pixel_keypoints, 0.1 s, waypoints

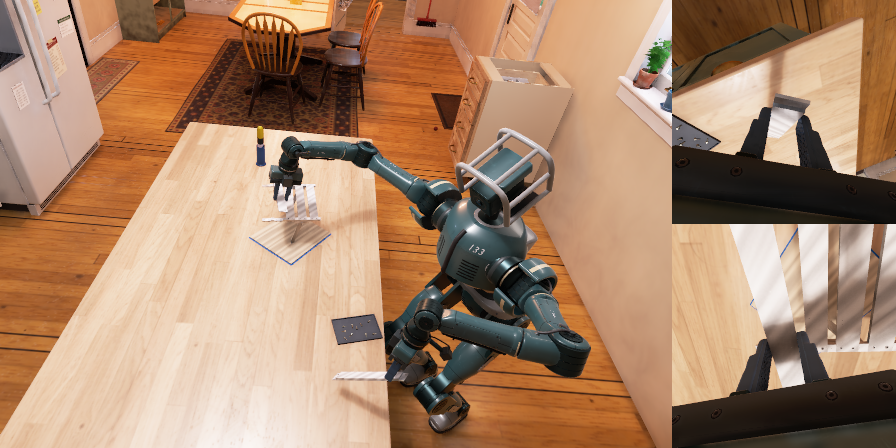R -199 -98 1611, -26 75 61, 94 6 33, 30. L 146 379 1144, -34 80 50, -51 29 -81, 30. Base. Camera 1180, 9 -76 -64

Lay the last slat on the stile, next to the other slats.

R450419514438458513448460512 L575672500552724503558712497 B500500500
